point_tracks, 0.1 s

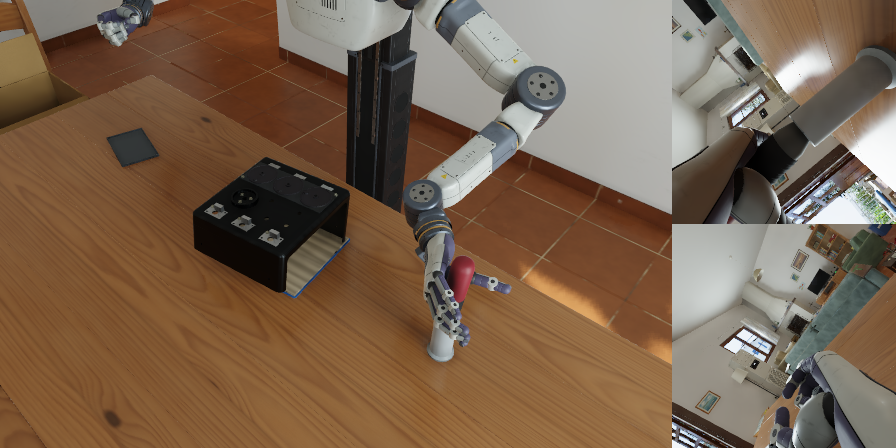R -494 -467 1343, 62 39 -69, -78 41 -47, 3, tips 17 34 107, 18 60 108, 7 43 74, -10 40 66, -21 39 59. L 229 138 895, 74 51 -44, 67 -59 45, 96, tips 15 12 123, 21 -105 124, 4 -106 125, -12 -107 121, -28 -103 103. Base. Camera 1611, 0 -75 -66
0: (106.2, 16.1, 1.425)
1: (128.5, 21.9, 1.348)
2: (119.1, 24.4, 1.337)
3: (0.017, 0.034, 0.107)
4: (0.018, 0.060, 0.108)
5: (0.007, 0.043, 0.074)
6: (-0.010, 0.040, 0.066)
7: (-0.021, 0.039, 0.059)
10: (419.8, 269.3, 0.948)
11: (501.9, 287.4, 0.921)
12: (460.3, 336.5, 0.869)
13: (0.015, 0.012, 0.123)
14: (0.021, -0.105, 0.124)
15: (0.004, -0.106, 0.125)
16: (-0.012, -0.107, 0.121)
17: (-0.028, -0.103, 0.103)
base: (0.000, 0.000, 0.000)

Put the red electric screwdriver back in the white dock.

0: (106.1, 16.1, 1.425)
1: (128.5, 21.9, 1.348)
2: (119.0, 24.4, 1.337)
3: (0.017, 0.033, 0.107)
5: (0.007, 0.044, 0.074)
6: (-0.010, 0.041, 0.066)
7: (-0.022, 0.039, 0.059)
10: (408.1, 261.1, 0.960)
11: (488.8, 278.8, 0.933)
12: (446.9, 326.7, 0.881)
14: (0.021, -0.105, 0.125)
16: (-0.012, -0.106, 0.121)
17: (-0.028, -0.104, 0.102)
